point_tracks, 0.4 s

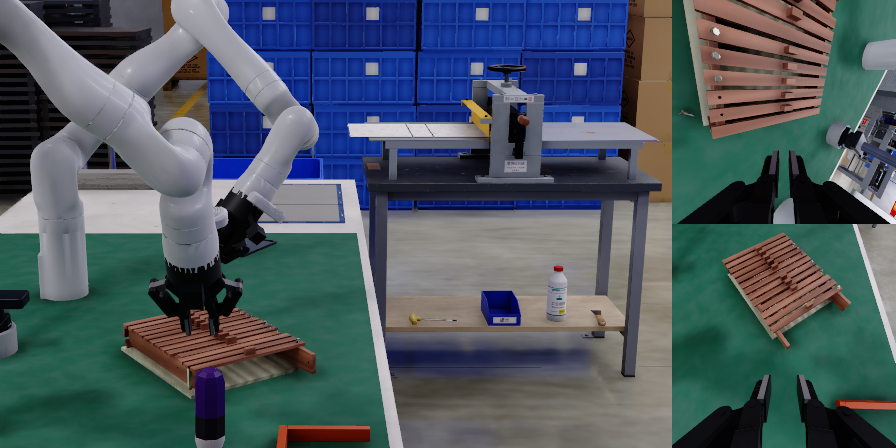R -198 139 1489, -1 72 70, 100 0 2, 28. L -247 72 1913, -57 82 -8, -59 -47 -65, 10. Camera 669, 0 -97 -24
0: (192.0, 261.4, 1.405)
1: (182.2, 318.6, 1.489)
2: (215.5, 318.6, 1.489)
10: (239.9, 209.0, 1.922)
11: (197.3, 257.9, 1.903)
12: (208.2, 265.2, 1.922)

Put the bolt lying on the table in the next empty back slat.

10: (243.1, 203.0, 1.916)
11: (213.5, 260.5, 1.917)
12: (222.4, 261.3, 1.944)
